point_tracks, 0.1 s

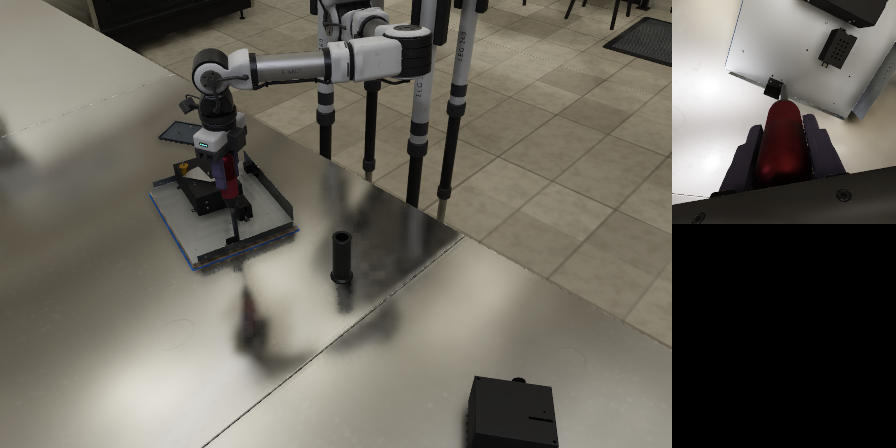R -217 -94 1145, 0 77 64, 39 -59 71, 36. Base. Camera 856, 0 -77 -64
0: (218.4, 122.9, 1.068)
1: (218.8, 183.3, 1.125)
2: (233.5, 168.6, 1.164)
base: (0.000, 0.000, 0.000)

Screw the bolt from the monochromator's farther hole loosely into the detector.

0: (218.2, 121.5, 1.066)
1: (223.4, 177.3, 1.136)
2: (228.8, 171.9, 1.150)
